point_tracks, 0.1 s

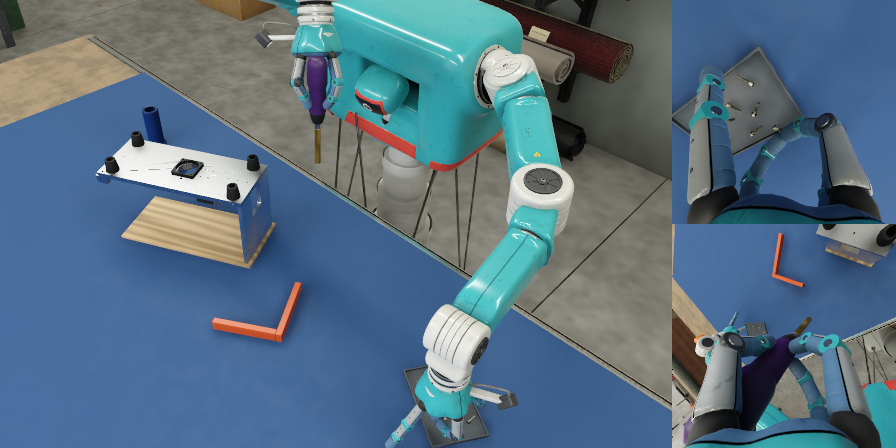R -31 -206 1061, 1 97 25, 69 -19 70, 24, tips 0 -21 121, 16 0 118, 0 16 119, -21 0 120. L 159 310 973, -1 75 66, 43 60 -67, 0, tips 0 6 110, 81 0 120, 0 -6 111, -85 0 118. Base. Camera 910, 1 -75 -66
0: (315.1, 27.6, 1.030)
1: (307.2, 102.4, 1.045)
2: (325.6, 101.0, 1.076)
3: (0.000, -0.021, 0.121)
4: (0.016, 0.000, 0.118)
5: (0.000, 0.016, 0.119)
6: (-0.021, 0.000, 0.120)
10: (446.9, 377.3, 0.894)
11: (440.7, 427.6, 0.967)
12: (433.7, 417.1, 0.980)
13: (0.000, 0.006, 0.110)
14: (0.081, 0.000, 0.120)
15: (0.000, -0.006, 0.111)
16: (-0.085, 0.000, 0.118)
base: (0.000, 0.000, 0.000)

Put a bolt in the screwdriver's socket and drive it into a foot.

0: (315.1, 27.2, 1.030)
1: (310.3, 101.8, 1.050)
2: (322.6, 100.8, 1.071)
3: (-0.001, 0.003, 0.106)
4: (0.000, -0.010, 0.108)
5: (-0.011, 0.001, 0.110)
6: (0.014, -0.008, 0.092)
10: (447.6, 375.1, 0.890)
11: (441.4, 425.6, 0.963)
12: (434.4, 415.1, 0.977)
13: (0.000, 0.001, 0.107)
15: (0.000, 0.003, 0.105)
16: (-0.085, 0.000, 0.117)
